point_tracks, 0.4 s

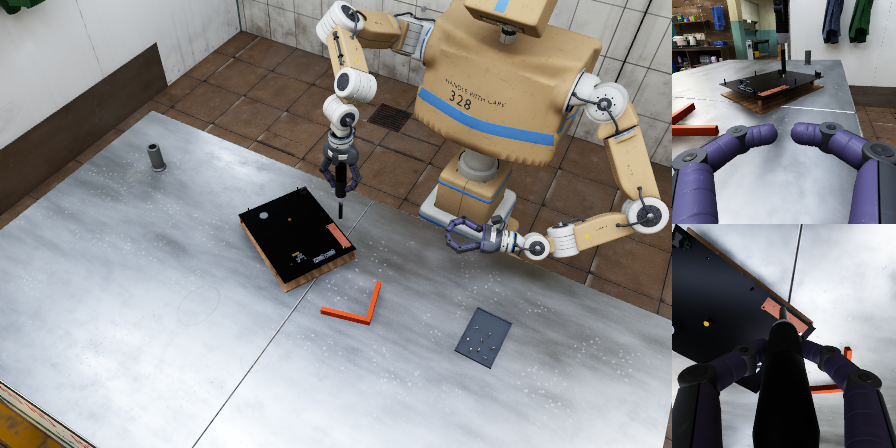R 13 -102 1494, 1 67 74, 92 29 -28, 22, tips 0 -20 145, 0 19 146. L 294 22 1531, -97 -16 18, 24 -73 64, 10, tips 0 14 130, 0 -13 131. Base. Camera 1270, 0 -66 -75
0: (339.9, 149.2, 1.405)
1: (332.6, 182.1, 1.500)
2: (347.3, 186.5, 1.488)
3: (0.000, -0.020, 0.145)
4: (0.000, 0.019, 0.146)
10: (489.5, 238.2, 1.509)
11: (444.7, 227.0, 1.540)
12: (443.4, 235.2, 1.521)
13: (0.000, 0.014, 0.130)
14: (0.000, -0.013, 0.131)
base: (0.000, 0.000, 0.000)

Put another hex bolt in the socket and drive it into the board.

0: (325.1, 151.0, 1.421)
1: (321.3, 184.1, 1.514)
2: (330.2, 187.6, 1.505)
3: (0.000, 0.009, 0.131)
4: (0.000, -0.021, 0.122)
10: (489.4, 238.2, 1.510)
11: (444.7, 226.9, 1.541)
12: (443.4, 235.2, 1.522)
